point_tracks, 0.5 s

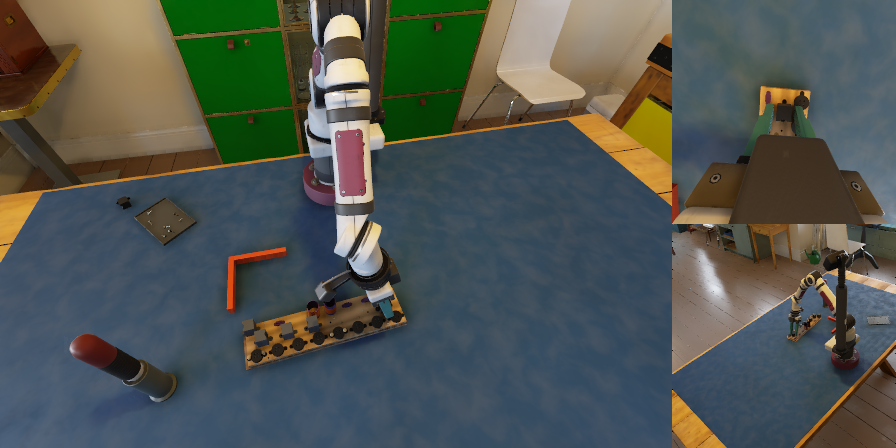R 96 157 616, 28 56 78, 27 74 -62, 30. Camera 614, -3 -64 -77
0: (372.7, 276.4, 0.523)
1: (379.2, 291.3, 0.632)
2: (388.4, 313.8, 0.601)

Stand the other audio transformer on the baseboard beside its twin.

0: (359.0, 269.7, 0.485)
1: (366.5, 289.3, 0.593)
2: (374.7, 313.3, 0.561)
